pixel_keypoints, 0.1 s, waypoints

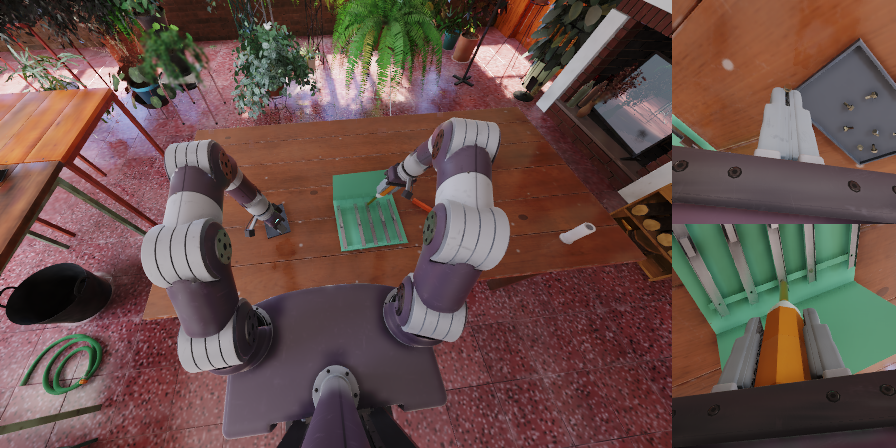R 185 -129 850, -36 32 88, -93 -5 -36, 35. L -209 20 867, 26 48 84, -76 -43 48, 2. Base. Camera 1581, 0 -50 -87

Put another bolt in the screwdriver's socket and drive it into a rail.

R567424500553449497542447502 L430486492447509489448510496 B500500500
